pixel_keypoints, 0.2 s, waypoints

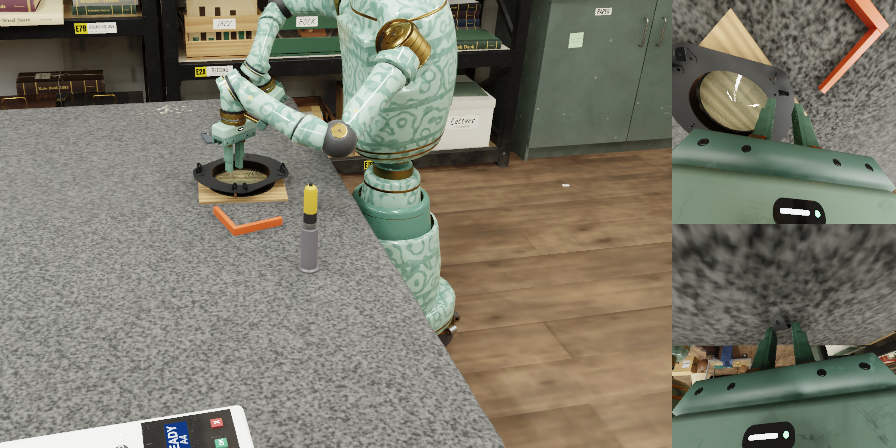R -177 -360 2683, 35 61 71, -65 -38 66, 22. L -262 -151 2100, -5 88 48, -63 34 -70, 24. Base. Camera 975, 4 -88 -47

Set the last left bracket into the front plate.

R431296500448338501443334499 L398346500392415500404407500 B500499500
